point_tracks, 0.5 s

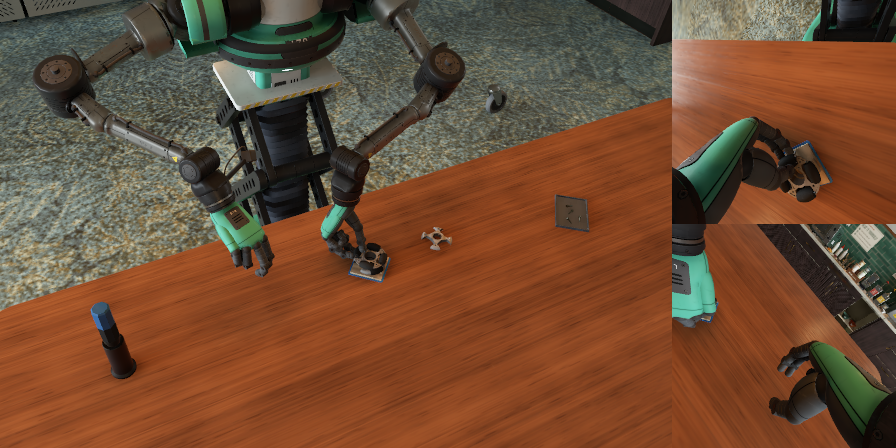R -167 73 1242, -2 71 70, 73 49 -48, 40, tips 15 19 124, 24 74 125, 7 75 125, -10 40 66, -21 39 60. L 45 55 1381, 52 77 38, 83 -34 -44, 11, tips 14 -34 124, 24 -59 125, 6 -61 125, -11 -43 56, -22 -42 51. Base. Camera 1810, 2 -71 -70
0: (246.2, 216.5, 1.158)
1: (241.3, 252.1, 1.256)
2: (261.4, 267.7, 1.228)
3: (0.015, 0.019, 0.124)
4: (0.024, 0.074, 0.125)
5: (0.007, 0.075, 0.125)
6: (-0.010, 0.040, 0.066)
7: (-0.021, 0.039, 0.060)
10: (326.9, 205.8, 1.335)
11: (361.2, 245.7, 1.374)
12: (349.4, 250.2, 1.387)
13: (0.014, -0.034, 0.124)
14: (0.024, -0.059, 0.125)
15: (0.006, -0.061, 0.125)
16: (-0.011, -0.043, 0.056)
17: (-0.022, -0.042, 0.051)
base: (0.000, 0.000, 0.000)

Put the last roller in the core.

0: (246.5, 216.3, 1.158)
1: (241.5, 251.9, 1.257)
2: (261.7, 267.5, 1.228)
4: (0.024, 0.075, 0.125)
10: (325.2, 211.2, 1.327)
11: (359.4, 248.1, 1.376)
12: (352.0, 250.7, 1.387)
13: (0.018, -0.050, 0.118)
14: (0.023, -0.051, 0.123)
15: (0.006, -0.054, 0.122)
16: (-0.011, -0.044, 0.055)
17: (-0.021, -0.042, 0.051)
